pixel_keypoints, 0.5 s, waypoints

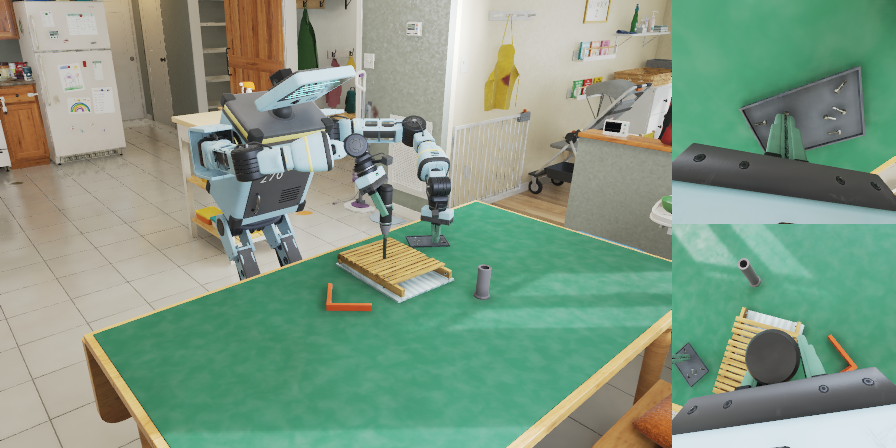R 149 -42 1542, 45 88 12, -44 34 -83, 36. L 372 57 1966, 0 93 38, -87 -18 45, 2. Base. Camera 804, 0 -93 -37

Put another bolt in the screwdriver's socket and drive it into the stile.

R531422500552473497546480503 L599463490595509489597510491 B500500500
